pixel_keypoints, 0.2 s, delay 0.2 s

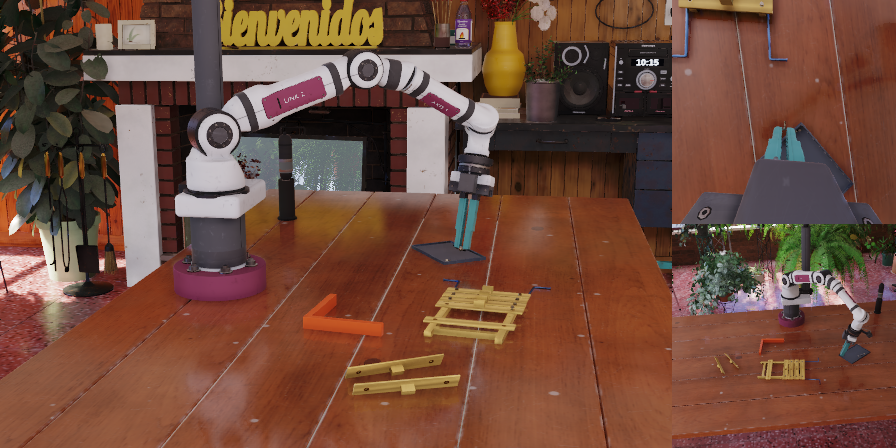R 252 37 1884, -15 99 -1, -91 -14 39, 6. Camera 514, -1 -97 -23

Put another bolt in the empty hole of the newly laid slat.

R634445479627535469618531461
